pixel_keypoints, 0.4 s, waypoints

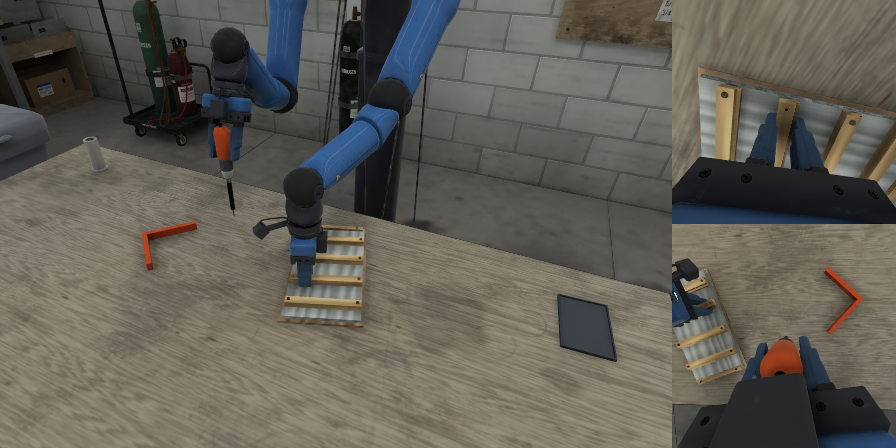R -248 -157 960, -12 96 25, -97 -17 19, 39. L -66 114 938, -2 82 58, 3 -58 82, 21. Base. Camera 665, 1 -82 -58

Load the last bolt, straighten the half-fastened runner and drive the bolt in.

R391309501393393503385392496 L468507505470569495468578514 B500500500
